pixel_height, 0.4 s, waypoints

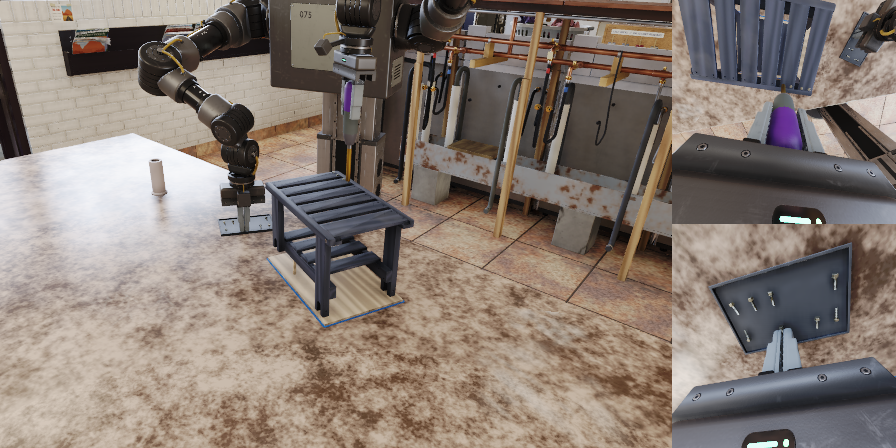R -227 609 1209, 0 100 0, 96 0 27, 2. L 39 262 1084, -4 100 -2, -42 0 91, 33. Base. Camera 624, 1 44 90, 100 -3 0

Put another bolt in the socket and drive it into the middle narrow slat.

R245216043489459487498 L349113357501500500467 B500500500
